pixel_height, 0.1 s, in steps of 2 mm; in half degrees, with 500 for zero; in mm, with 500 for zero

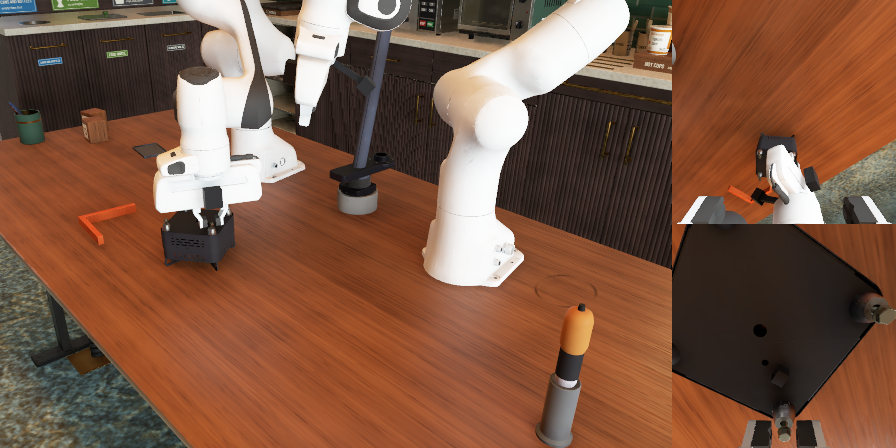R -237 498 1061, -1 100 0, 93 1 37, 16. L -46 284 1070, -18 98 1, -8 0 -100, 80. Camera 1368, 1 43 90, 100 -1 0

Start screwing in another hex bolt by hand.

R210219435500500500497 L307110542
